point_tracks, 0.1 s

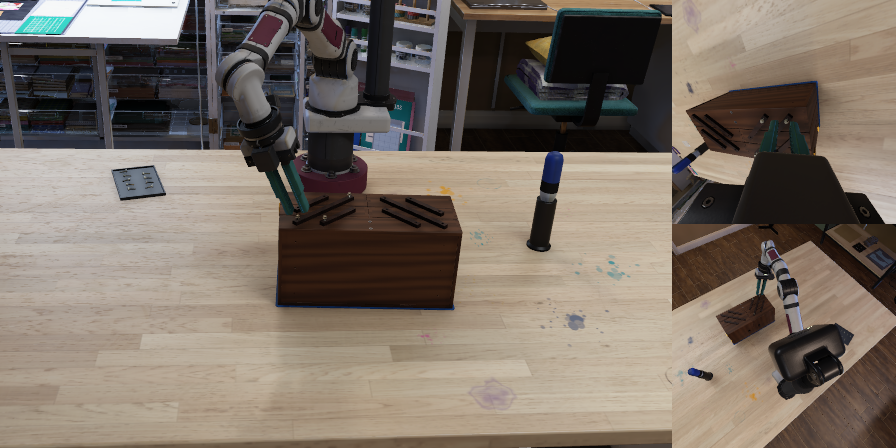R -66 -31 1351, 31 77 56, -93 12 35, 16. Camera 808, 4 -88 -48
0: (268.6, 144.4, 1.284)
1: (304.8, 202.9, 1.345)
2: (284.7, 205.8, 1.357)

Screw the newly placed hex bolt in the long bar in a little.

0: (281.1, 141.4, 1.285)
1: (306.0, 203.7, 1.350)
2: (284.4, 206.6, 1.353)
